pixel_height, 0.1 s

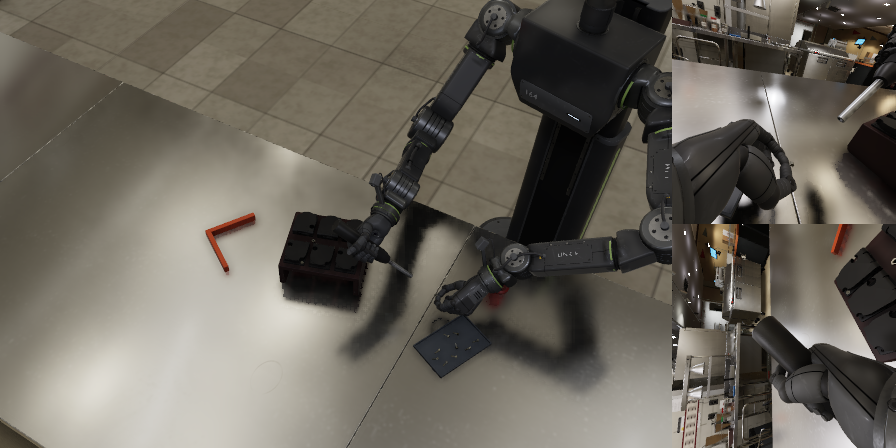R 47 1101 842, -6 -24 -97, -75 65 -12, 0, tips 30 55 86, 17 30 60, 5 28 60, -7 25 56, -18 24 55. L 223 1273 858, -67 64 38, 43 -8 90, 0, tips 15 -33 90, 16 -43 91, 6 -36 57, -8 -35 50, -18 -34 46. Base. Camera 1326, 0 76 65, 100 0 0

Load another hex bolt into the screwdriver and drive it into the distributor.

R360256225500500500500t499504497i502507487m500509488r499512487l499510483 L436294055514489503500t500498499i500501499m500500500l501500499 B500500500
